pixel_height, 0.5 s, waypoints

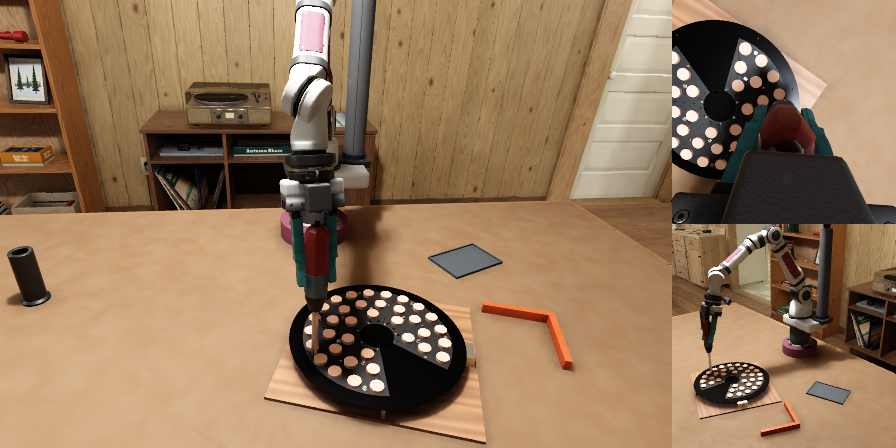R -13 341 503, 8 96 -26, -95 0 -30, 32. Camera 520, 2 46 89, 100 -4 0

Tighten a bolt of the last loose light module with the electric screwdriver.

R315275178501496501488
